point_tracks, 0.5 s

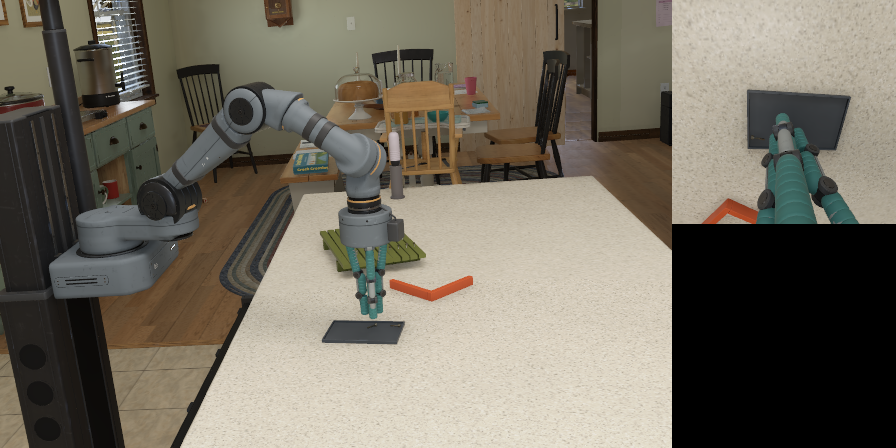R 70 163 1525, 8 96 27, -83 22 -51, 16. Base. Camera 631, -8 -96 -27
0: (366.8, 248.7, 1.492)
1: (378.6, 305.3, 1.534)
2: (363.6, 310.3, 1.515)
base: (0.000, 0.000, 0.000)

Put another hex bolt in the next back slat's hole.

0: (360.6, 250.8, 1.505)
1: (373.9, 308.0, 1.541)
2: (356.2, 311.1, 1.533)
